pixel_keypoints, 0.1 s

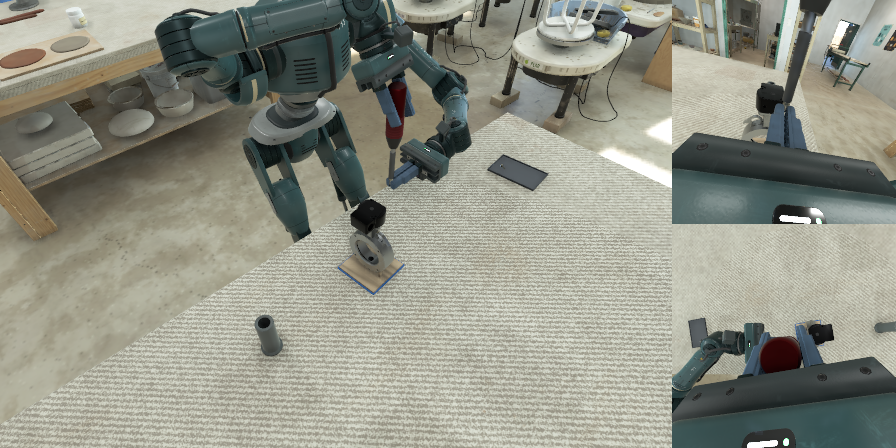R 124 -207 783, 41 82 39, -66 57 -49, 35. L 129 -95 925, -77 55 -32, -62 -55 56, 3. Base. Camera 836, -5 -68 -73

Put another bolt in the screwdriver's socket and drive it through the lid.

R541246503567334493560341514 L593396500552431502561440498 B500500500
